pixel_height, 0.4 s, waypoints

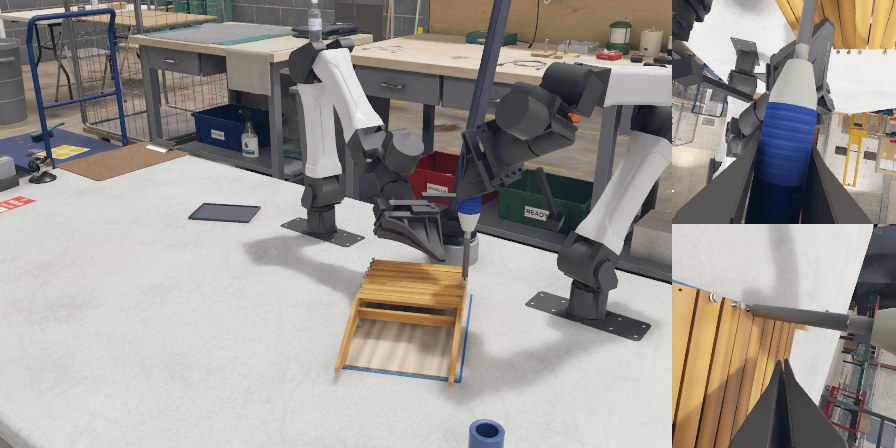R 169 510 1089, 19 51 -84, 28 -85 -45, 3. L 209 395 1081, -66 49 57, -66 0 -76, 37. Camera 618, -1 38 92, 100 2 0

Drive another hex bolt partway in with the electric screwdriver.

R440254107500500500500 L467193220501500499490
